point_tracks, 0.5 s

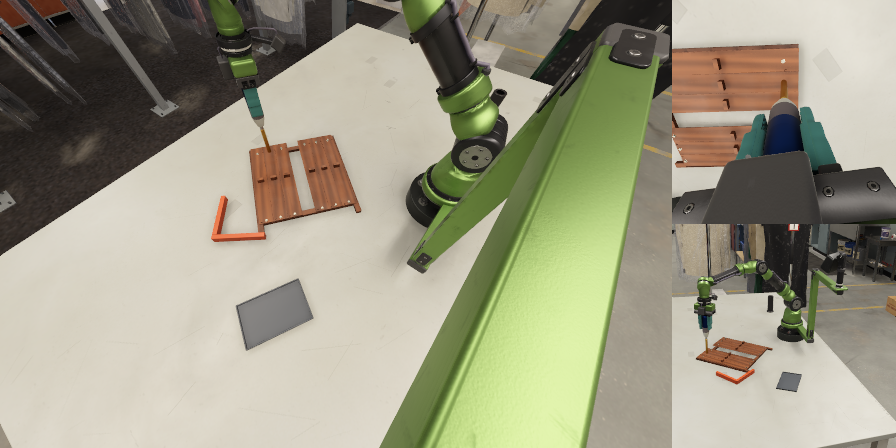R -211 -304 578, -3 50 87, -40 -80 44, 34. Camera 528, 0 -48 -88
0: (237.1, 51.2, 0.474)
1: (255.9, 111.4, 0.566)
2: (250.9, 99.5, 0.590)

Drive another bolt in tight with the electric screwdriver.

0: (279.3, 54.1, 0.495)
1: (273.8, 107.5, 0.584)
2: (271.6, 102.5, 0.593)
